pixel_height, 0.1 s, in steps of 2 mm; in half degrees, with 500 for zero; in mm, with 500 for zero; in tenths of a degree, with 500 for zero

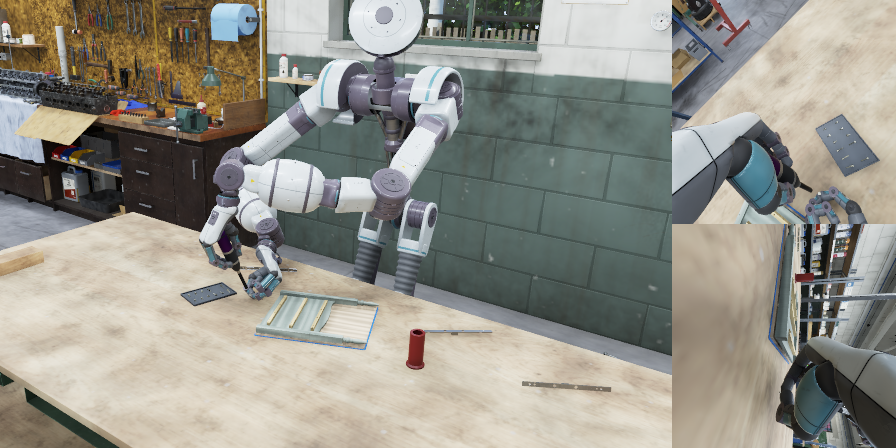R -242 828 1671, -57 57 -59, 65 -11 -75, 0, tips 24 50 133, 28 66 135, 9 54 84. L -291 674 1614, 34 89 30, 65 -46 61, 23, tips 19 -31 152, 33 -74 154, 7 -75 155. Base. Camera 1608, 1 33 94, 100 -3 0

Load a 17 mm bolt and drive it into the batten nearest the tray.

R250296390499498503500t500502500i501498499m500500500 L229256468500500500485t503466489i498518493m501522488 B500500500
